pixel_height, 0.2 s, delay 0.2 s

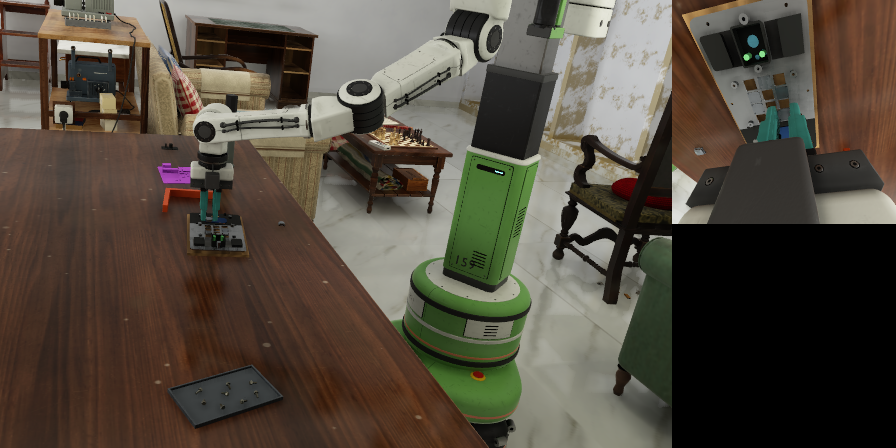R -225 577 1454, 0 100 0, -98 0 -20, 16. Base. Camera 629, 5 36 93, 99 -13 0

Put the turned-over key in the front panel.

R208216044500500500484 B500500500
